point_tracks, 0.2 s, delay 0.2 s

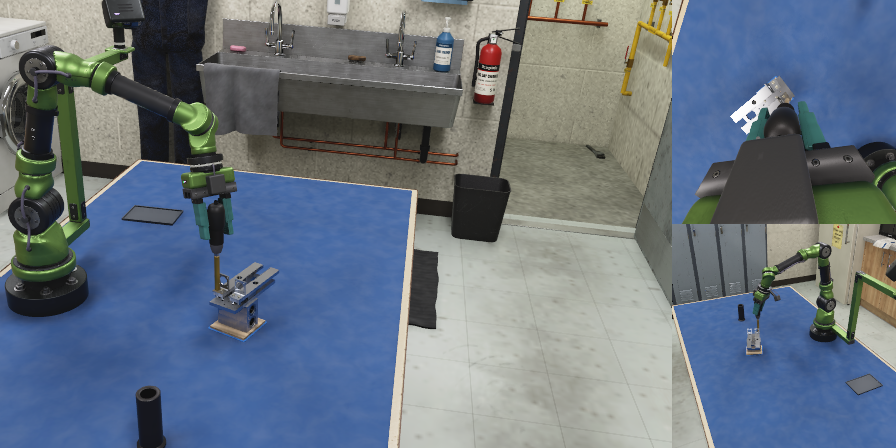R -240 14 1346, 12 98 18, -83 20 -53, 40. Camera 832, 6 -90 -42
0: (206.1, 170.5, 1.325)
1: (229.0, 226.9, 1.362)
2: (201.4, 232.9, 1.330)

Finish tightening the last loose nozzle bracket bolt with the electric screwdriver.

0: (205.6, 167.8, 1.322)
1: (219.4, 226.2, 1.349)
2: (210.1, 228.2, 1.338)
